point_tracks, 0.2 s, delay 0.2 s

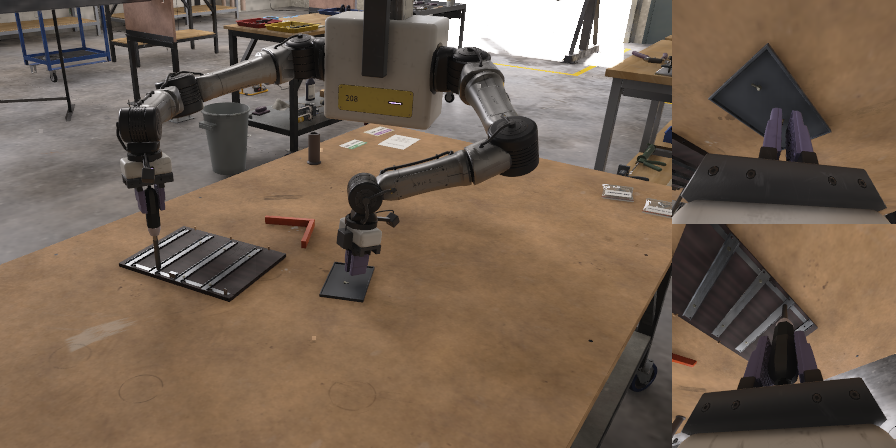R -396 -42 1319, 1 93 37, -87 19 -45, 27. L 43 95 1356, -10 92 38, 50 37 -78, 10. Base. Camera 705, 2 -90 -43
0: (143.2, 148.8, 1.275)
1: (161.3, 201.4, 1.330)
2: (139.2, 205.3, 1.309)
10: (360.8, 215.8, 1.310)
11: (358.3, 269.1, 1.344)
12: (351.2, 263.4, 1.367)
base: (0.000, 0.000, 0.000)

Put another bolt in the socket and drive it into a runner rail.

0: (140.1, 145.1, 1.293)
1: (153.2, 199.4, 1.333)
2: (143.8, 201.0, 1.324)
10: (348.8, 223.0, 1.299)
11: (356.8, 273.9, 1.343)
12: (350.6, 267.8, 1.367)
